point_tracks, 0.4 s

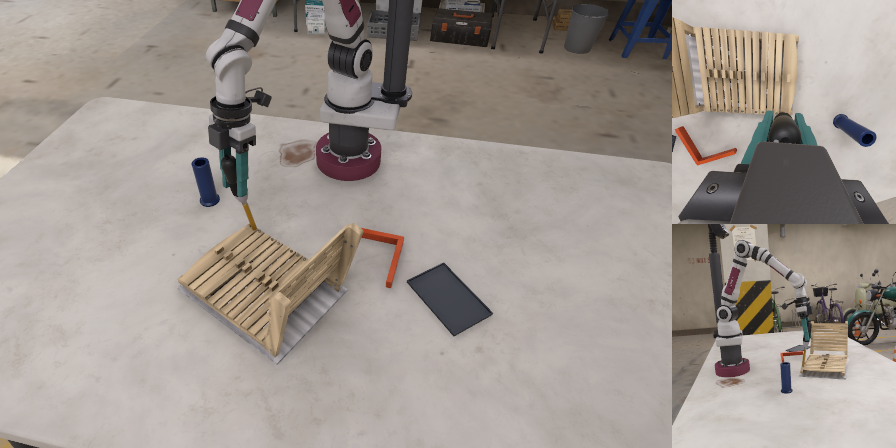R -195 -74 909, -10 78 62, -77 -45 45, 31. Camera 765, -1 -71 -70
0: (231.3, 128.0, 0.835)
1: (242.8, 190.0, 0.898)
2: (225.0, 178.9, 0.921)

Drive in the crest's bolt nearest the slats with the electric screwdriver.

0: (206.9, 145.6, 0.808)
1: (225.8, 198.0, 0.892)
2: (218.8, 193.5, 0.901)
